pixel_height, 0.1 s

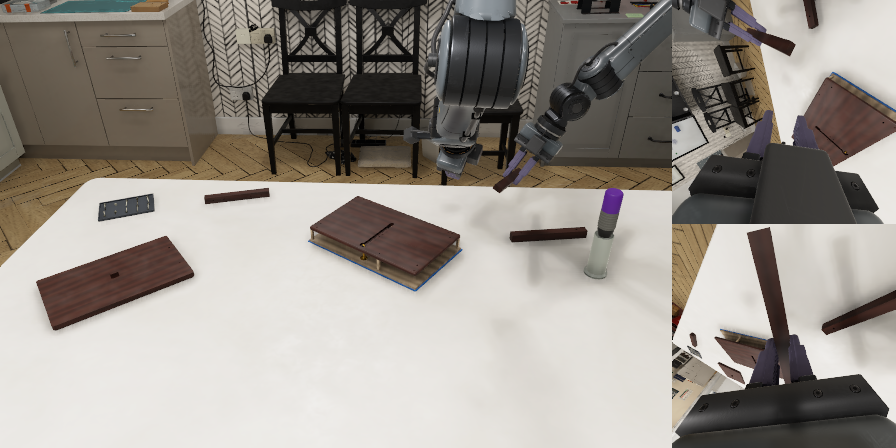R 393 679 1238, -51 86 -3, 73 42 -54, 18. L 226 566 1089, 17 72 67, -43 67 -61, 32. Base. Camera 812, -3 54 84, 100 5 0

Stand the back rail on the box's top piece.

R506174140503484506482 L457164246 B500500500
